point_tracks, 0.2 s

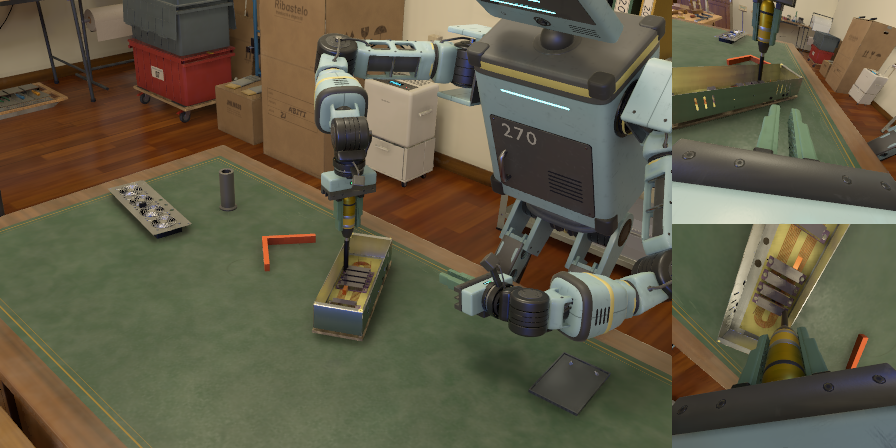R 26 -3 1618, -1 89 46, -90 19 -39, 32. L 229 108 1481, -57 -24 79, 82 -26 51, 12. Base. Camera 918, 2 -88 -48
0: (347.9, 171.6, 1.563)
1: (357.5, 219.4, 1.628)
2: (336.2, 223.9, 1.608)
10: (491.7, 295.5, 1.386)
11: (453.9, 274.0, 1.489)
12: (442.1, 278.7, 1.472)
base: (0.000, 0.000, 0.000)

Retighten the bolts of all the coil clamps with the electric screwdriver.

0: (347.7, 173.5, 1.566)
1: (350.8, 222.5, 1.625)
2: (342.5, 224.2, 1.617)
10: (491.5, 295.8, 1.386)
11: (453.7, 274.2, 1.489)
12: (441.9, 278.9, 1.472)
